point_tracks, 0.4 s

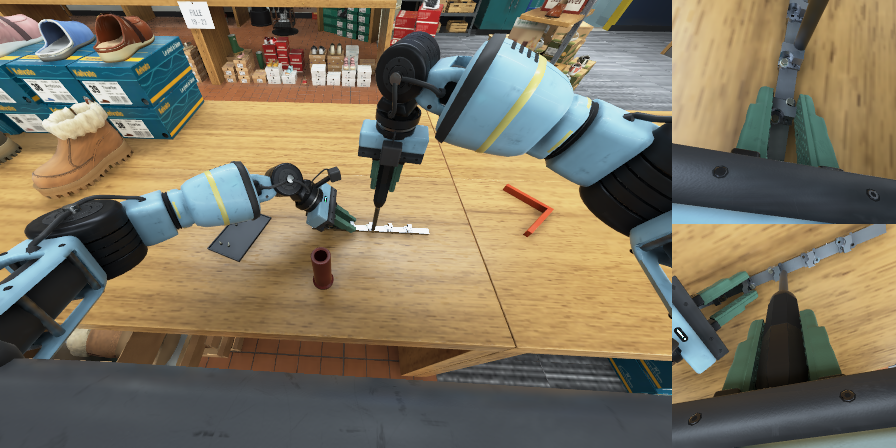R 98 -84 477, 0 62 78, 98 17 -13, 27. L 38 -1 603, 74 45 51, -6 79 -61, 19. Base. Camera 1263, 0 -60 -80
0: (393.8, 128.0, 0.383)
1: (370.8, 180.8, 0.480)
2: (393.6, 184.2, 0.474)
10: (313.7, 200.1, 0.542)
11: (349.3, 228.8, 0.591)
12: (349.7, 217.0, 0.615)
base: (0.000, 0.000, 0.000)

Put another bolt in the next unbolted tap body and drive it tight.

0: (394.4, 127.7, 0.383)
1: (377.4, 181.6, 0.478)
2: (387.0, 183.1, 0.476)
10: (313.7, 200.1, 0.543)
11: (349.4, 225.9, 0.597)
12: (349.6, 219.8, 0.609)
